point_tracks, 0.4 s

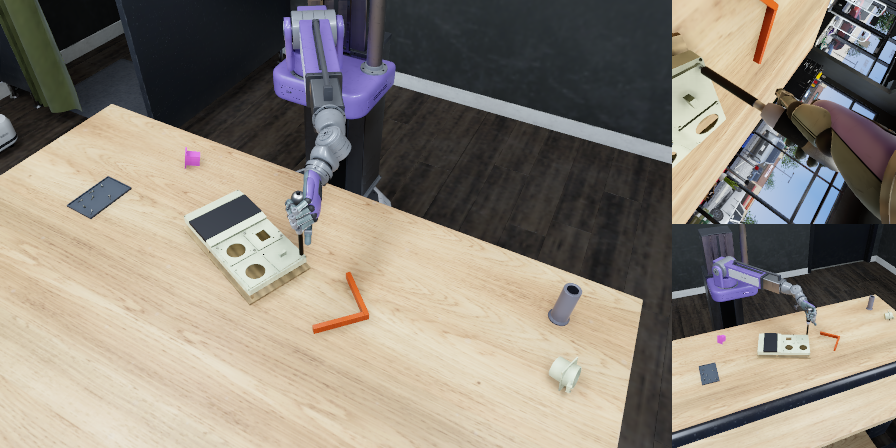R -127 -2 1179, -87 48 -10, 46 72 -51, 0, tips 65 96 79, 21 44 85, 5 35 81, -11 33 77, -28 41 74. Base. Camera 1021, 1 -71 -71
0: (325.0, 196.6, 1.191)
1: (275.7, 219.1, 1.184)
2: (279.4, 225.6, 1.174)
3: (0.065, 0.096, 0.079)
4: (0.021, 0.044, 0.085)
5: (0.005, 0.035, 0.081)
6: (-0.011, 0.033, 0.077)
7: (-0.028, 0.041, 0.074)
base: (0.000, 0.000, 0.000)

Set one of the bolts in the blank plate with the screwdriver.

0: (325.5, 196.7, 1.190)
1: (276.2, 219.4, 1.183)
2: (279.9, 225.9, 1.173)
3: (0.065, 0.095, 0.080)
4: (0.021, 0.042, 0.081)
5: (0.005, 0.035, 0.076)
6: (-0.011, 0.032, 0.072)
7: (-0.028, 0.040, 0.073)
